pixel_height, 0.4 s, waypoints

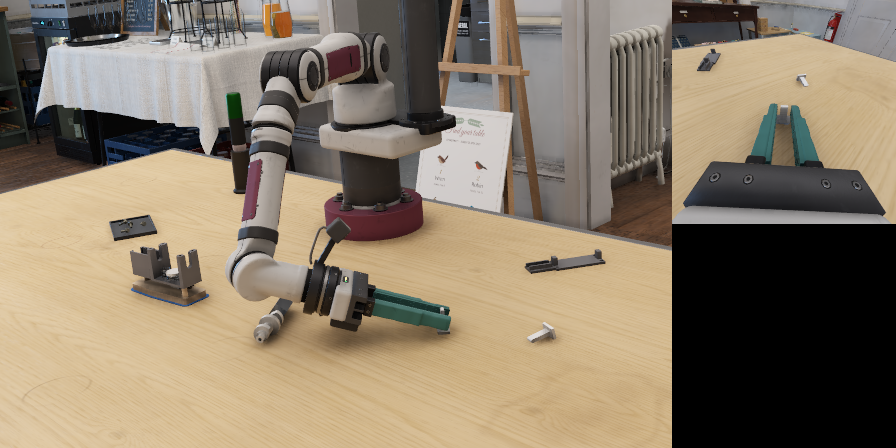R 87 485 1106, 95 32 -5, -5 1 -100, 19. Camera 505, -3 30 95, 100 9 0

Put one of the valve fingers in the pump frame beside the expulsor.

R439313023501500524500
